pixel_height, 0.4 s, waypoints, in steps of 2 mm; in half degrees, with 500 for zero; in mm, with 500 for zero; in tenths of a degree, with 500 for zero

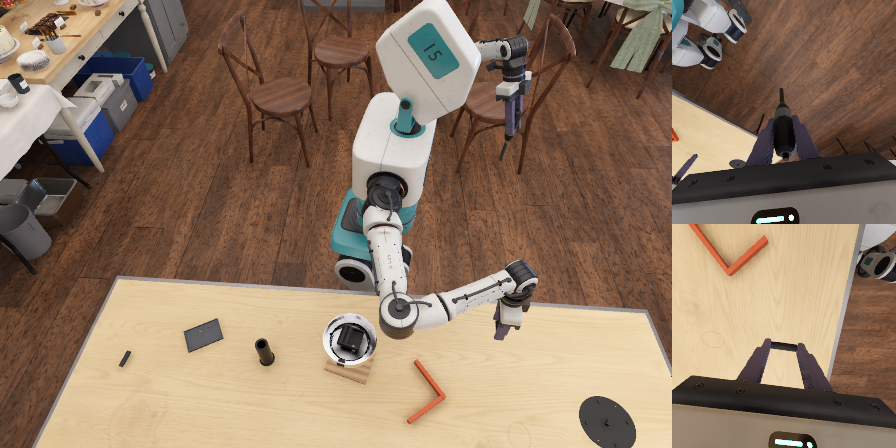R 422 1093 513, 8 100 -1, 20 0 98, 48. L 562 881 1120, 22 95 -23, 71 1 70, 30. Base. Camera 2026, -2 77 63, 100 3 0

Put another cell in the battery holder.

R487333492501480509497 L513126573500500500470 B500500500
